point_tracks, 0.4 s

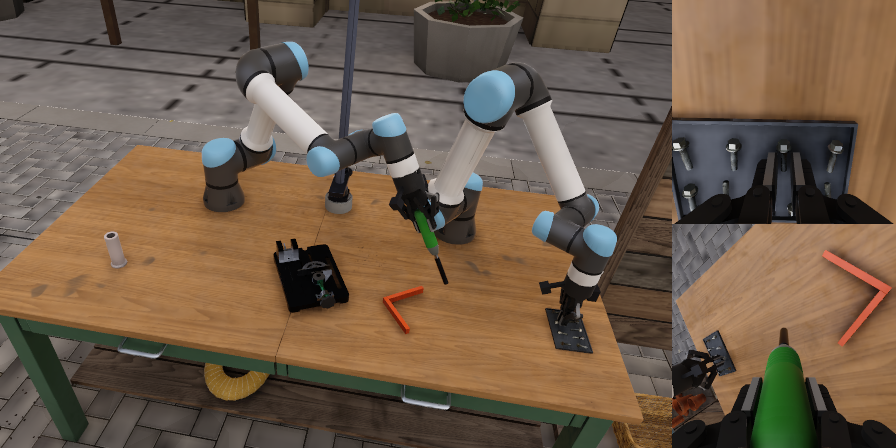R 234 -2 1320, 38 88 29, -72 8 69, 33. L 637 258 1390, -4 80 60, 12 -59 80, 10. Camera 1048, 3 -80 -60
0: (408.3, 181.2, 1.286)
1: (431.9, 221.3, 1.302)
2: (415.0, 223.0, 1.339)
10: (577.7, 284.3, 1.319)
11: (562.1, 311.6, 1.402)
12: (564.7, 319.6, 1.378)

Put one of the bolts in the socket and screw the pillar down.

0: (408.1, 181.0, 1.285)
1: (430.3, 221.2, 1.305)
2: (416.4, 222.6, 1.335)
10: (576.9, 285.4, 1.322)
11: (561.4, 312.7, 1.405)
12: (564.0, 320.7, 1.381)
